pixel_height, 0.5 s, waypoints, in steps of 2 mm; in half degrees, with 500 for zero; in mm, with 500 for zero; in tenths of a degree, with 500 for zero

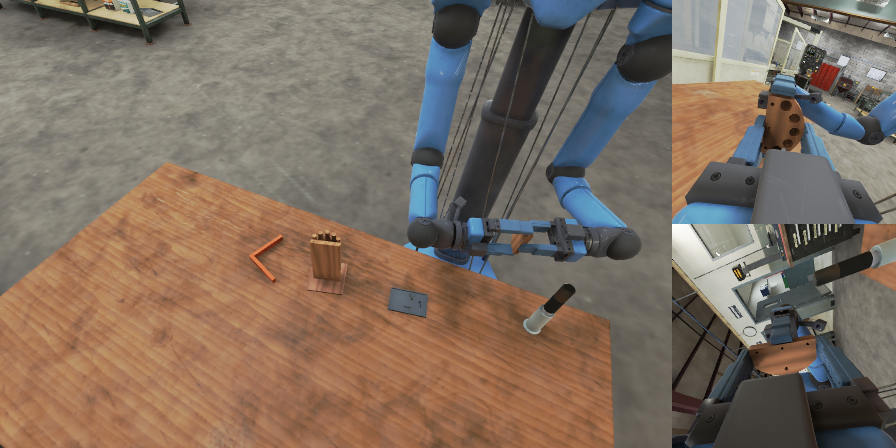R 428 654 510, 99 -1 -11, 2 99 15, 92. L 446 653 517, -100 -1 9, 9 -15 98, 51. Base. Camera 1724, -1 76 65, 100 1 0

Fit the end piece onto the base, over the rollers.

R516239535500500500484 L523236536500500500490 B500500500
